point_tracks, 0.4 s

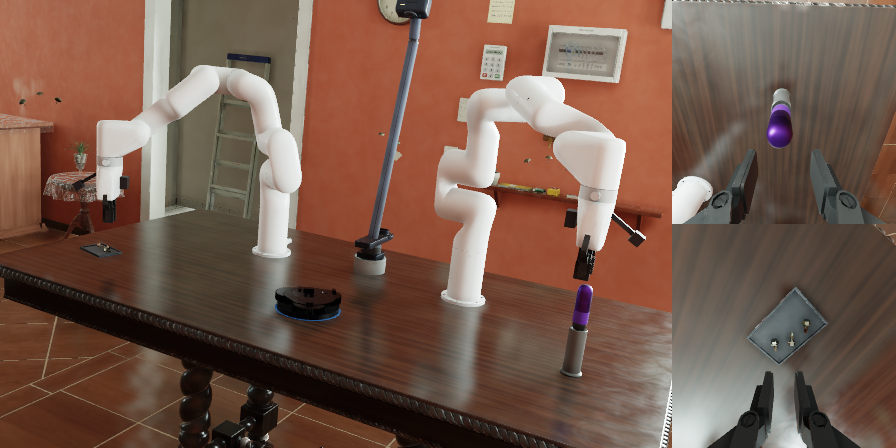R -691 -32 2148, -8 97 23, -6 -23 97, 21. L 541 93 1531, -9 97 24, -45 17 -88, 52. Camera 649, 9 -97 -23
0: (108.7, 173.7, 2.120)
1: (106.7, 214.0, 2.128)
2: (110.2, 211.1, 2.167)
10: (593.4, 212.0, 1.503)
11: (581.0, 269.3, 1.500)
12: (585.8, 262.0, 1.563)

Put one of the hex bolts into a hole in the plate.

0: (108.6, 176.3, 2.123)
1: (106.4, 216.5, 2.130)
2: (109.8, 213.6, 2.169)
10: (593.4, 211.9, 1.503)
11: (581.0, 269.2, 1.500)
12: (585.8, 261.9, 1.563)
